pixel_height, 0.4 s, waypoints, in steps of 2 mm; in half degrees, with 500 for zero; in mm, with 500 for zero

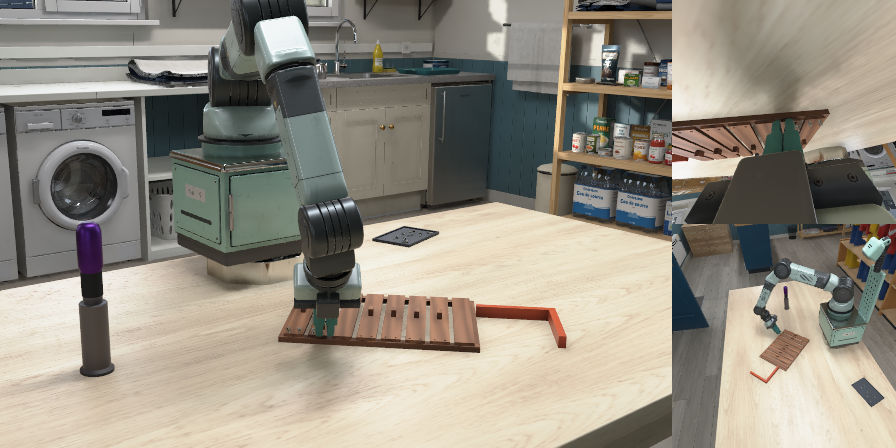R -13 447 1184, -4 83 56, -100 0 -6, 6. Camera 1243, 0 24 97, 100 -1 0

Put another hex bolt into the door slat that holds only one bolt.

R323326395500500500494
